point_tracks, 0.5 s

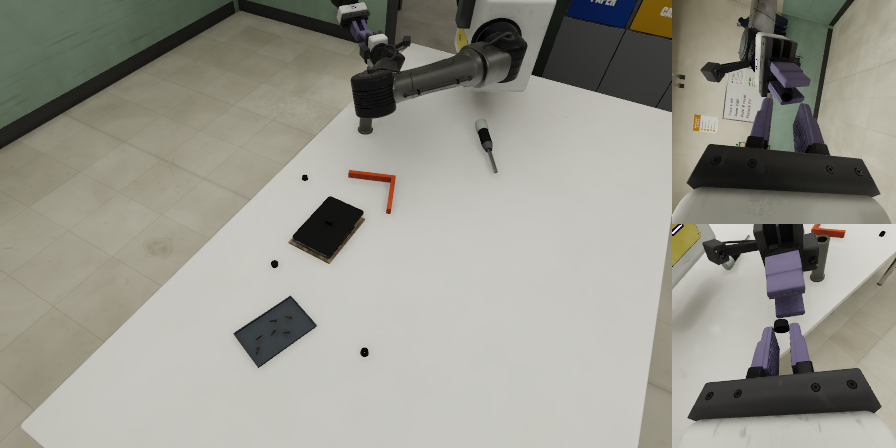R 84 -631 1506, 35 91 -24, -92 28 -26, 17. L 96 -596 1463, -38 -69 62, 0 67 75, 28. Base. Camera 865, 0 -67 -74
0: (347.5, 4.5, 1.535)
1: (365.3, 32.1, 1.511)
2: (355.2, 34.0, 1.502)
10: (381.0, 55.5, 1.389)
11: (364.3, 45.4, 1.480)
12: (365.0, 30.9, 1.445)
base: (0.000, 0.000, 0.000)

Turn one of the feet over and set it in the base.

0: (347.5, 4.5, 1.535)
1: (363.0, 32.5, 1.509)
2: (357.5, 33.6, 1.504)
10: (377.8, 52.9, 1.401)
11: (361.4, 43.1, 1.493)
12: (362.1, 28.7, 1.457)
